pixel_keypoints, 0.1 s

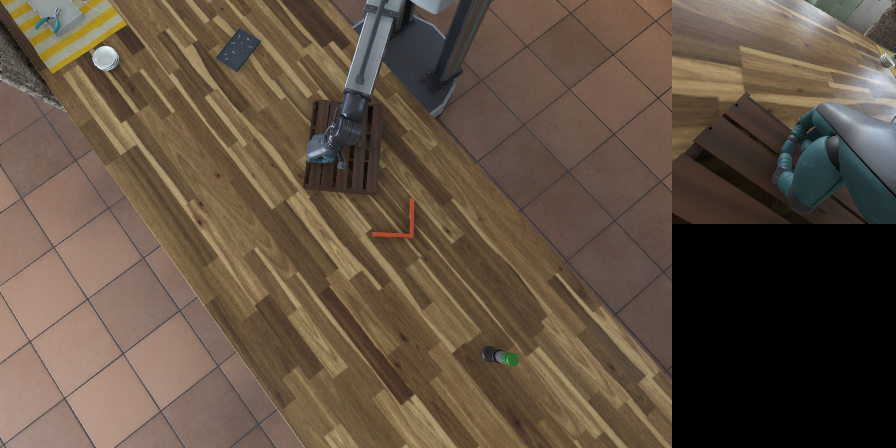R -41 -207 1464, 19 24 95, -98 -4 21, 0, tips 18 43 103, 20 54 102, 7 33 72, -8 30 66, -17 30 59. Base. Camera 1434, -2 -21 -98

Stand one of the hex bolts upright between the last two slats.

R478385503490407503484406502t500502499i500498499m500500499r500500499l500500500
